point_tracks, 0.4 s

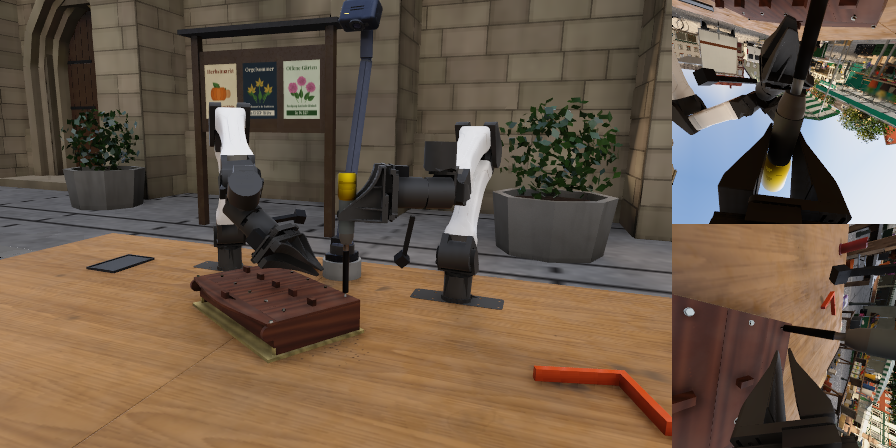R -38 84 907, 71 67 -21, 59 -73 -34, 12. L 15 -15 874, -100 -1 -7, 7 18 -98, 29. Camera 368, 1 -98 -19
0: (271.4, 224.6, 0.932)
1: (310.1, 273.5, 0.913)
2: (319.9, 261.7, 0.902)
10: (408.5, 215.6, 0.882)
11: (344.2, 217.1, 0.850)
12: (342.0, 212.5, 0.898)

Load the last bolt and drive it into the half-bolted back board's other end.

10: (408.3, 216.3, 0.881)
11: (343.9, 217.8, 0.852)
12: (341.9, 213.7, 0.895)
